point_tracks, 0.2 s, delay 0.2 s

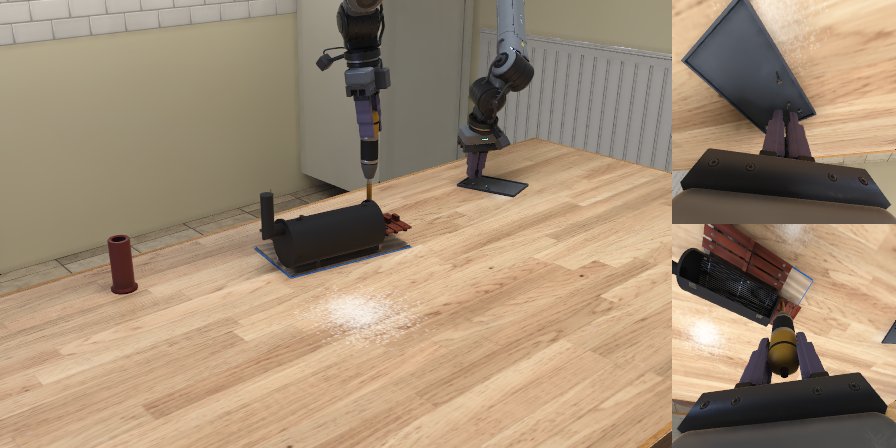R 67 -187 1536, 12 93 34, 35 -36 87, 35. L 340 -128 1930, -4 80 59, -97 10 -20, 8. Base. Camera 647, -1 -93 -38
0: (362.8, 65.8, 1.496)
1: (365.0, 130.9, 1.512)
2: (373.8, 123.8, 1.560)
10: (480.7, 128.3, 1.859)
11: (468.0, 171.6, 1.927)
12: (478.6, 170.6, 1.933)
base: (0.000, 0.000, 0.000)

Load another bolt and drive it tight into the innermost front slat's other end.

0: (362.9, 66.5, 1.497)
1: (368.0, 129.2, 1.528)
2: (371.2, 126.6, 1.546)
10: (480.8, 128.2, 1.858)
11: (467.9, 171.6, 1.926)
12: (478.9, 170.6, 1.932)
